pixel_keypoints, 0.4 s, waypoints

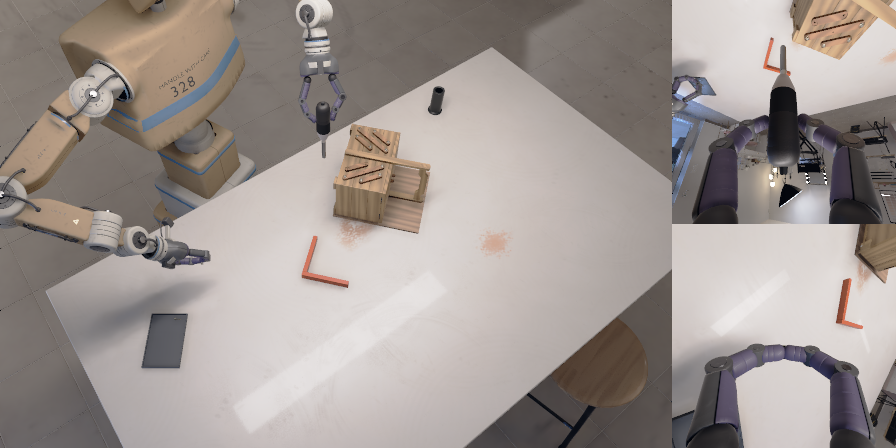R -348 96 1451, 51 24 82, 86 -20 -48, 0, tips 0 -7 129, 0 6 130. L -31 -263 1349, 8 93 35, 99 -12 10, 28, tips 0 22 145, 0 -23 146. Base. Camera 2135, 0 -55 -84

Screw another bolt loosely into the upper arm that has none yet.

R350509525390511513392503512t500502499i500496498 L466250494475326493462327495t500473488i500541478 B500500500
